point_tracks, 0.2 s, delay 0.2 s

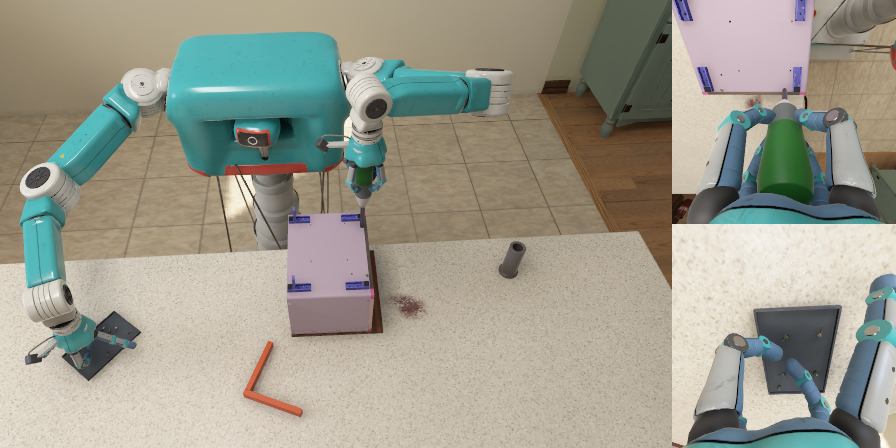R -544 284 1152, 2 65 76, -11 -76 64, 9, tips 0 -11 111, 96 0 108, 0 11 111, -95 0 110. L 60 -89 1099, 0 65 76, -74 -51 44, 29, tips 0 23 122, 21 0 123, 0 -19 122, -21 0 122. Base. Camera 1088, -1 -65 -76
0: (67.6, 324.2, 1.060)
1: (88.4, 357.1, 1.143)
2: (90.9, 345.3, 1.161)
3: (0.000, -0.011, 0.111)
4: (0.096, 0.000, 0.108)
5: (0.000, 0.011, 0.111)
6: (-0.095, 0.000, 0.110)
10: (365.7, 137.1, 1.008)
11: (354.7, 175.8, 1.110)
12: (372.3, 186.7, 1.088)
13: (0.000, 0.023, 0.122)
14: (0.021, 0.000, 0.123)
15: (0.000, -0.019, 0.122)
16: (-0.021, 0.000, 0.122)
base: (0.000, 0.000, 0.000)

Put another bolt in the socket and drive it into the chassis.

0: (67.7, 324.4, 1.060)
1: (88.5, 357.4, 1.143)
2: (91.0, 345.3, 1.161)
3: (0.000, -0.012, 0.111)
4: (0.097, 0.000, 0.108)
6: (-0.097, 0.000, 0.107)
10: (366.2, 139.4, 1.011)
11: (357.6, 179.1, 1.110)
12: (369.8, 186.9, 1.095)
13: (0.000, -0.001, 0.109)
14: (-0.019, -0.005, 0.092)
15: (-0.002, 0.018, 0.094)
16: (0.018, -0.006, 0.093)
